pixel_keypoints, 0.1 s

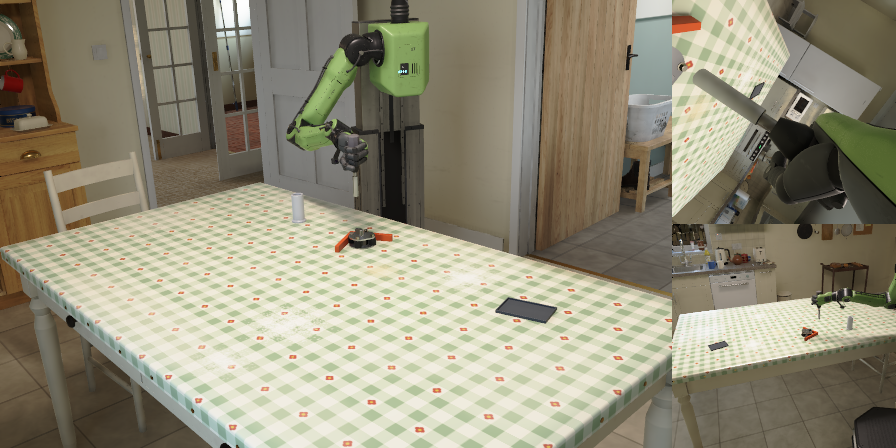R 25 -171 1914, -40 42 -82, 92 16 -37, 0, tips 35 63 103, 20 37 69, 6 35 69, -9 32 64. Base. Camera 686, -5 -95 -32

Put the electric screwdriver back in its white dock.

R516384500496405502501408502t499502499i501510488m500508490r499508488 B451502442
